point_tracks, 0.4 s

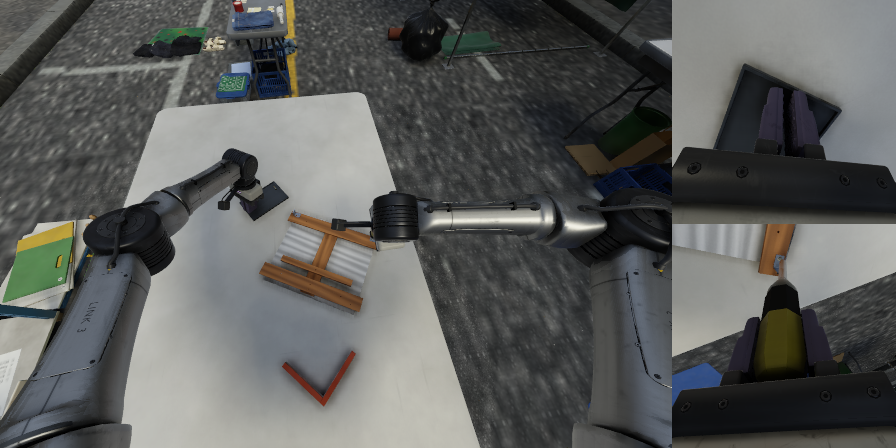R 111 17 544, 7 14 99, -15 -98 15, 32. L -295 -60 770, -13 64 76, -84 -48 25, 7. Base. Head 0 62. Camera 674, 0 -47 -88
0: (388.7, 223.0, 0.425)
1: (382.6, 240.7, 0.540)
2: (378.7, 219.6, 0.548)
10: (242.7, 177.9, 0.679)
11: (246.2, 203.7, 0.774)
12: (252.0, 207.3, 0.767)
base: (0.000, 0.000, 0.000)
head: (-0.001, 1.083)

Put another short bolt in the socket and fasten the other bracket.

0: (388.7, 222.8, 0.425)
1: (381.4, 233.9, 0.542)
2: (379.9, 225.8, 0.545)
10: (243.3, 178.4, 0.682)
11: (247.4, 204.5, 0.776)
12: (251.7, 207.1, 0.771)
head: (-0.004, 1.082)
